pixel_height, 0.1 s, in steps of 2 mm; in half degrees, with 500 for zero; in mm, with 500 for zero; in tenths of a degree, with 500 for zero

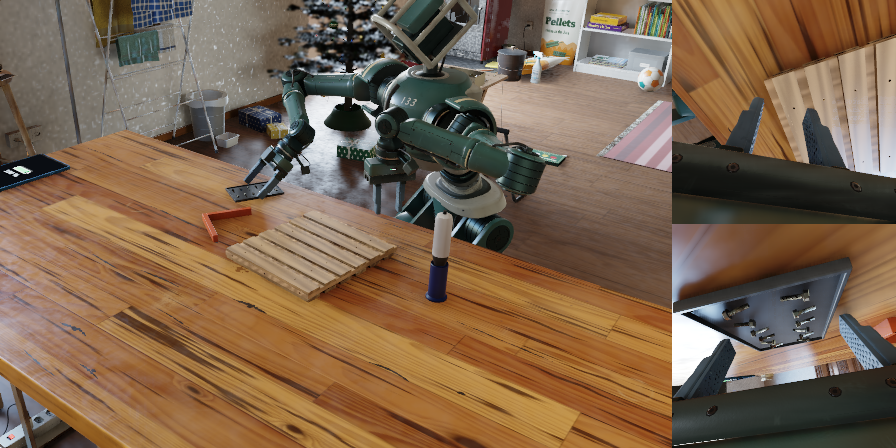R -218 815 1825, -64 70 -30, 42 0 -91, 110. L 137 699 1462, 1 100 0, -97 1 -26, 42. Base. Camera 1592, 1 45 89, 100 -2 0

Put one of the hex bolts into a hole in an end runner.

R254185389500500500500 L387206447500500500500 B500500500
